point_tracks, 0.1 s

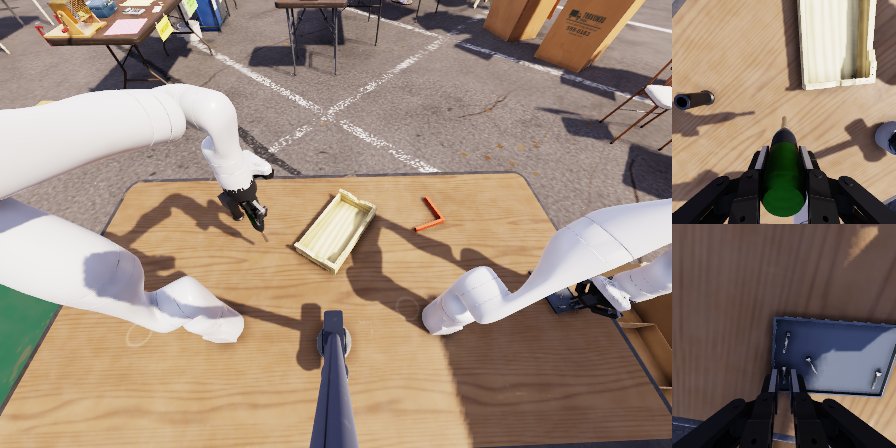R 775 246 758, 0 54 84, -25 -81 52, 12. L -228 -26 666, -1 54 84, 78 53 -33, 32. Camera 1573, 0 -54 -84
0: (617.8, 289.3, 0.657)
1: (584.0, 305.9, 0.750)
2: (576.2, 296.0, 0.766)
10: (238.6, 184.5, 0.565)
11: (259.4, 218.4, 0.658)
12: (246.8, 208.7, 0.675)

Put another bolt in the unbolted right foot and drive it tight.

0: (615.3, 290.0, 0.662)
1: (582.0, 306.3, 0.755)
2: (574.3, 296.6, 0.771)
10: (238.5, 184.2, 0.564)
11: (255.4, 215.2, 0.662)
12: (250.5, 211.5, 0.669)
